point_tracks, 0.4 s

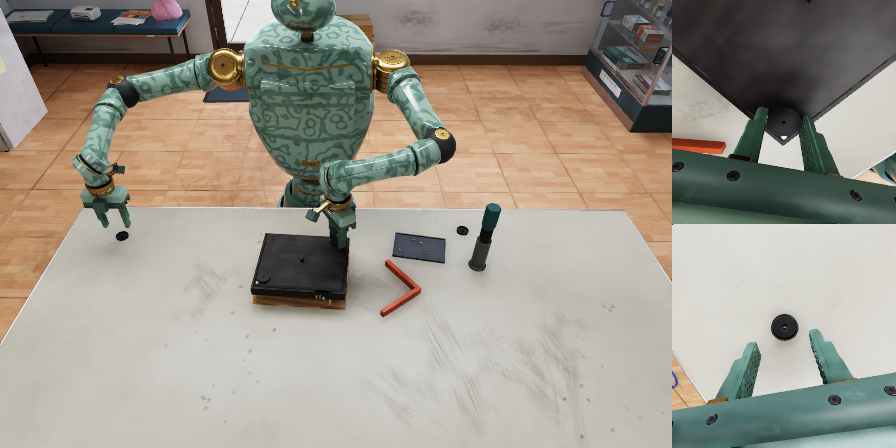R -635 -3 1383, 0 74 68, 100 2 -1, 54. L 4 40 1293, 0 74 68, -48 -59 64, 35. Base. Camera 991, 0 -74 -68
0: (101.7, 189.3, 1.301)
1: (102.6, 221.6, 1.383)
2: (127.9, 222.0, 1.382)
10: (336.8, 203.9, 1.212)
11: (331.7, 231.6, 1.311)
12: (341.5, 244.1, 1.276)
base: (0.000, 0.000, 0.000)

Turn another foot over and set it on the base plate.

0: (101.7, 189.3, 1.302)
1: (102.7, 221.6, 1.383)
2: (128.0, 222.0, 1.382)
10: (337.0, 204.8, 1.215)
11: (332.5, 233.1, 1.312)
12: (341.1, 244.0, 1.281)
